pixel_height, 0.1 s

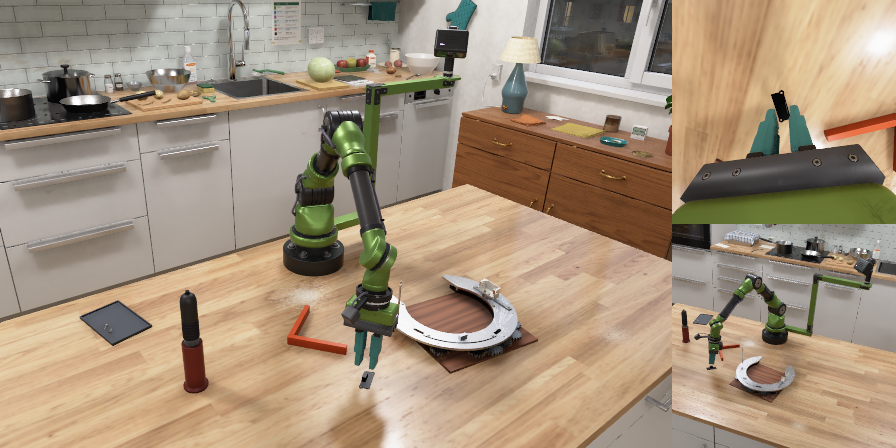R 81 698 876, -5 99 -12, -93 -1 36, 19. Camera 747, 1 42 91, 100 -3 0

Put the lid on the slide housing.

R366360044501497500500
